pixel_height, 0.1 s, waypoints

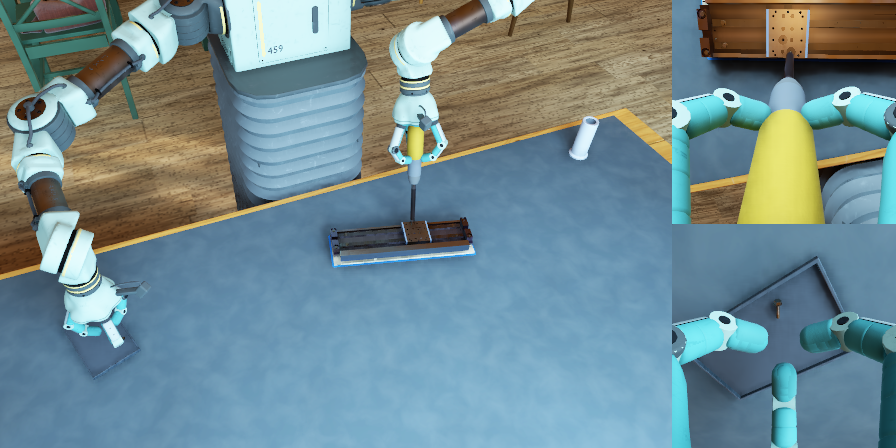R -431 944 597, 0 100 -1, -36 0 -93, 25, tips 0 -21 132, 18 10 133, -18 11 132. L 168 807 933, 8 95 -29, -81 -11 -58, 24, tips 0 21 132, 16 -9 132, -18 -10 131. Base. Camera 986, 0 73 68, 100 0 0

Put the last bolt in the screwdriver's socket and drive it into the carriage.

R109331042501500499499t500500500i500500500m500499500 L416164183514500501486t501486490i481512484m515510487 B500500500
